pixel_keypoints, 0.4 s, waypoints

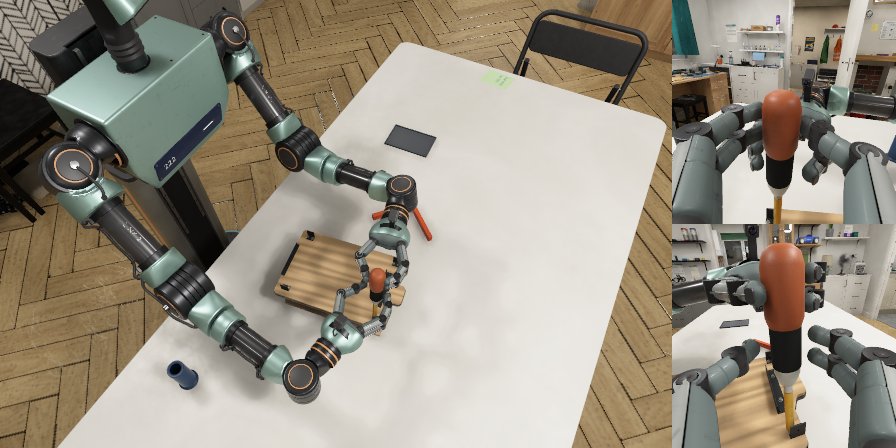R 81 150 952, 62 -65 44, 78 48 -40, 43, tips 0 -31 145, 12 30 146, -12 30 146. L 84 113 918, -31 78 -54, -95 -22 22, 27, tips 0 20 145, 12 -24 146, -12 -24 146. Base. Camera 1088, -5 -56 -83

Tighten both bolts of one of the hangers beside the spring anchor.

R501664497523588498549615495t500500500i500500500m500501500 L554509495531575493547581496t500469483i500527490m500528489 B500501500
